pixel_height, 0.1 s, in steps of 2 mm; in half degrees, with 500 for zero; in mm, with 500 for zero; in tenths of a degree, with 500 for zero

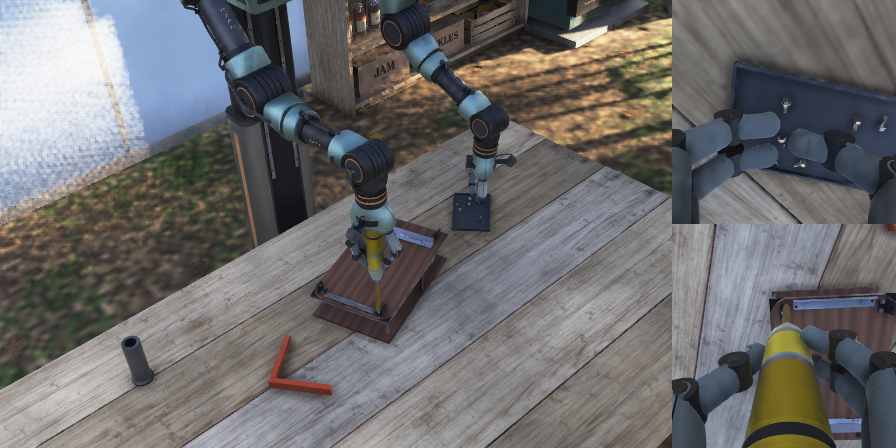R -2 1025 1146, 1 100 -1, -86 1 50, 23, tips 0 -20 145, 12 19 146, -12 22 146. L 266 1224 1586, -8 99 6, -1 6 -100, 6, tips 0 12 129, 12 -11 131, -12 -11 131. Base. Camera 2012, -5 63 78, 100 8 0

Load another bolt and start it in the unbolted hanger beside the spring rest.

R375259493500500500485t500525488i500480492m500479492 L476196394500500500501t500500500i500500500m500500500 B500500500
